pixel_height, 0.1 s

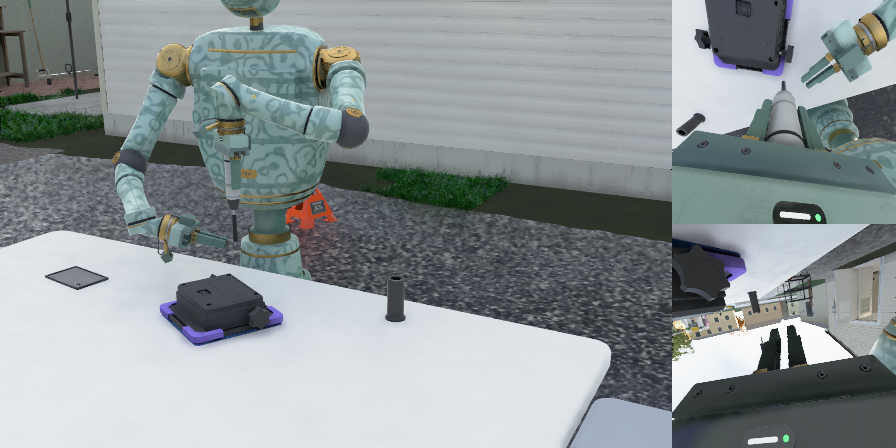R -293 620 1885, 96 25 -9, 8 4 100, 11. L -252 452 1837, -1 100 0, -47 0 88, 34. Base. Camera 742, 0 29 96, 100 1 0

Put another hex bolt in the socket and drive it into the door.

R206243117484477525500 L222186289499470500466
